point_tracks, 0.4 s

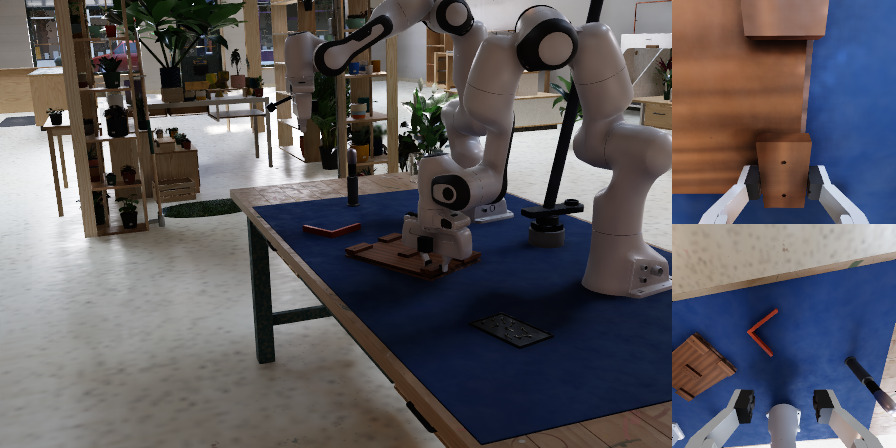R -106 -302 2206, 3 97 26, -15 -25 96, 50. L 254 103 1806, 4 96 26, 69 17 -71, 36. Camera 610, -3 -96 -26
0: (299.2, 87.1, 2.175)
1: (302.3, 127.5, 2.173)
2: (299.9, 124.8, 2.240)
10: (434.5, 218.0, 1.774)
11: (443.3, 265.7, 1.786)
12: (426.1, 261.2, 1.825)

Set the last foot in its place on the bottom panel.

0: (299.2, 87.1, 2.176)
1: (302.3, 127.5, 2.173)
2: (299.9, 124.8, 2.240)
10: (434.5, 219.1, 1.775)
11: (445.5, 267.3, 1.782)
12: (424.0, 261.6, 1.831)
